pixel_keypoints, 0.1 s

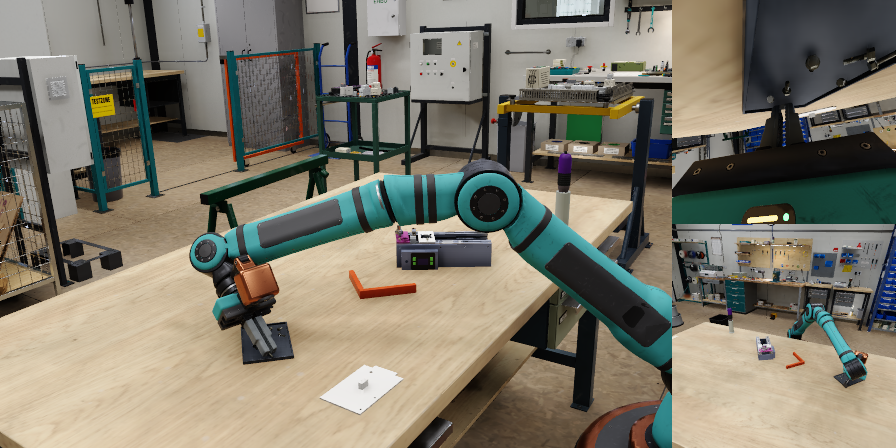R -130 234 1217, 52 75 -41, 78 -22 58, 6. Base. Camera 1361, -5 -95 -30

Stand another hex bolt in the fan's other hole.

R402600499426678501436673498 B500500500
